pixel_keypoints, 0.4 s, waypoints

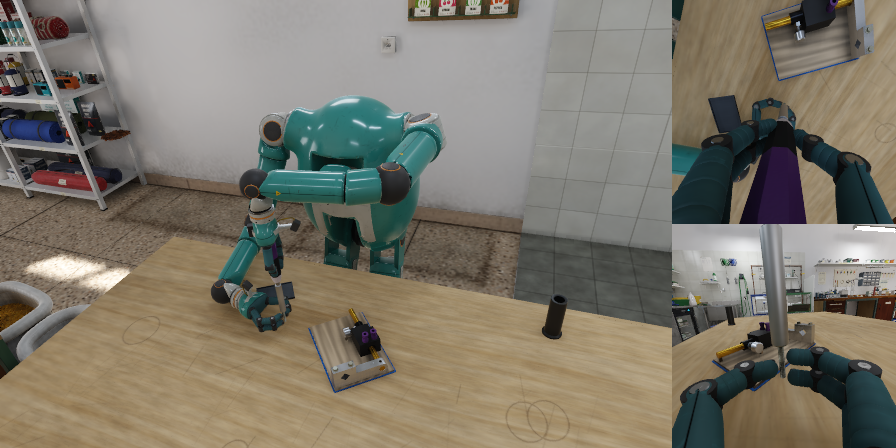R -138 252 1209, 83 23 -50, -54 48 -69, 8, tips 0 -14 130, 12 11 131, -12 11 131. L -153 110 1125, 11 85 52, 1 52 -85, 16, tips 0 16 145, 12 -15 146, -12 -19 146. Base. Camera 906, -9 -84 -53

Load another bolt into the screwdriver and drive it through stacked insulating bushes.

R416617500452631503444645497t500497500i500506500m500505500 L429503500438568505439559494t500471485i500524488m500524490
